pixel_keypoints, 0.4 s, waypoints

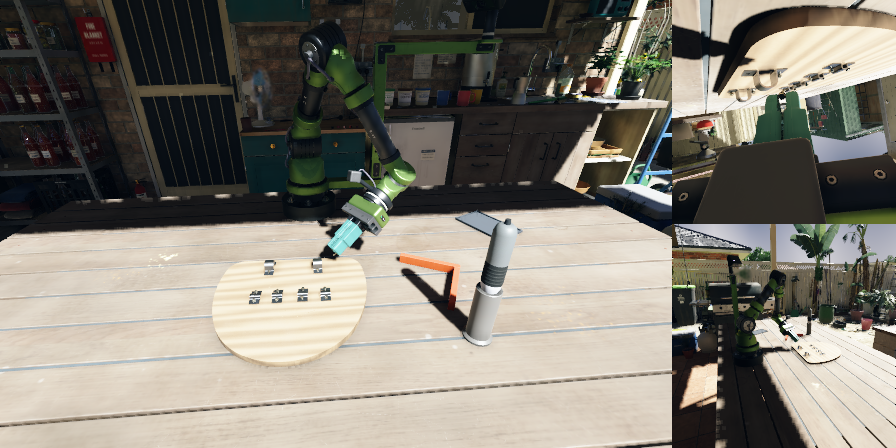R 1 49 679, -66 73 -14, 57 37 -73, 6. Camera 422, -2 -88 -47

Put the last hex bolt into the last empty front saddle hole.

R526467408493525500493532503
